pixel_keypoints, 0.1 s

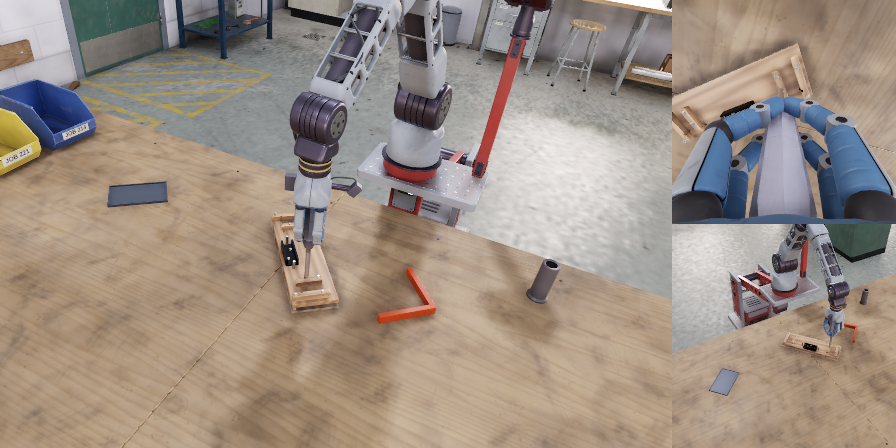R -54 24 974, -10 81 58, -9 57 -82, 0, tips 20 -6 143, 18 5 145, -18 3 145, -18 -8 146. Base. Camera 764, 9 -80 -59

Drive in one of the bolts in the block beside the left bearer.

R477440498474512498471520498t499519488i500465473m500464472r500539473 B500500500
